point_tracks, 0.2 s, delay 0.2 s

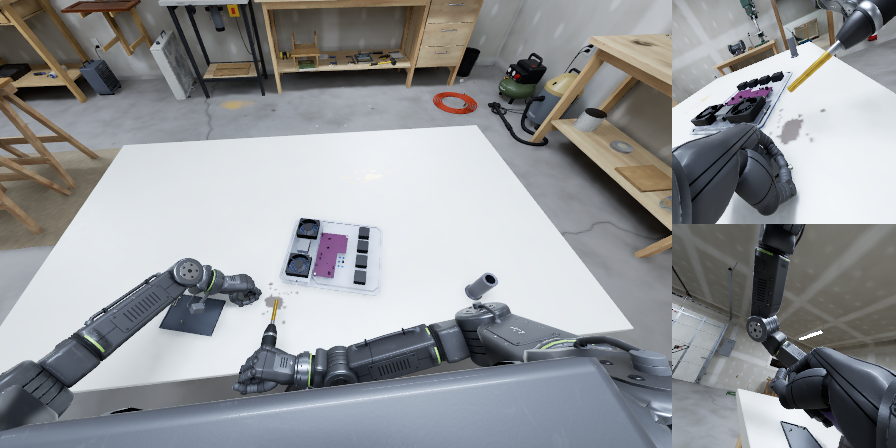R -192 316 480, -84 47 27, -54 -71 -44, 0, tips 29 55 85, 17 33 56, 5 30 58, -8 24 57, -18 24 55. L -245 228 695, 15 78 60, -88 39 -28, 0, tips 15 -34 89, 16 -45 91, 6 -37 53, -8 -36 48, -18 -34 43. Base. Head -6 54. Camera 1454, 0 -59 -81
0: (285.9, 362.4, 0.447)
1: (242.4, 383.3, 0.484)
2: (235.2, 379.1, 0.476)
3: (0.029, 0.055, 0.085)
4: (0.017, 0.033, 0.056)
5: (0.005, 0.030, 0.058)
6: (-0.008, 0.024, 0.057)
7: (-0.018, 0.024, 0.055)
10: (233.3, 274.7, 0.623)
11: (246.9, 303.4, 0.693)
12: (253.6, 300.1, 0.698)
13: (0.015, -0.034, 0.089)
14: (0.016, -0.045, 0.091)
15: (0.006, -0.037, 0.053)
16: (-0.008, -0.036, 0.048)
17: (-0.018, -0.034, 0.043)
base: (0.000, 0.000, 0.000)
head: (-0.104, 0.942)

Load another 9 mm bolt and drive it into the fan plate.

0: (286.7, 374.6, 0.459)
1: (256.3, 397.3, 0.509)
2: (247.7, 397.5, 0.497)
3: (0.029, 0.056, 0.084)
4: (0.016, 0.038, 0.047)
5: (0.004, 0.038, 0.043)
6: (-0.009, 0.034, 0.044)
7: (-0.019, 0.035, 0.039)
10: (233.6, 274.9, 0.624)
11: (247.1, 303.6, 0.694)
12: (253.8, 300.3, 0.699)
13: (0.016, -0.038, 0.088)
14: (0.017, -0.042, 0.089)
15: (0.006, -0.038, 0.053)
head: (-0.104, 0.943)
